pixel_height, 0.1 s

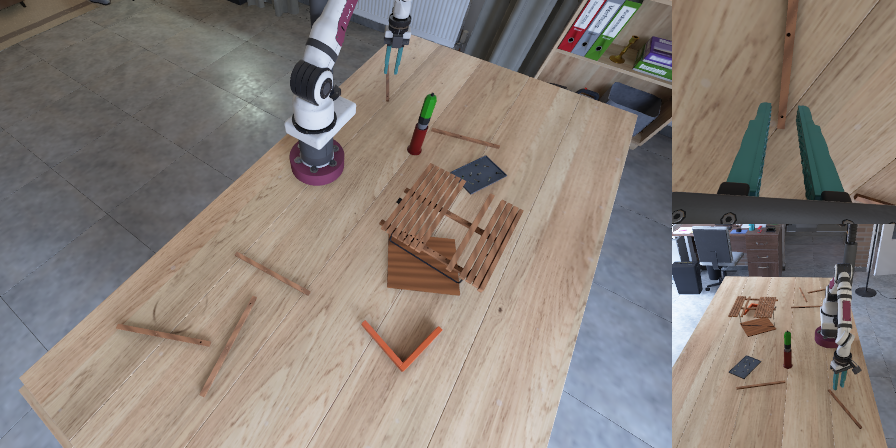R 200 639 1004, 0 100 0, 100 0 -9, 24. Camera 725, 0 87 50, 100 0 0

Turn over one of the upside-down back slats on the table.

R390070089
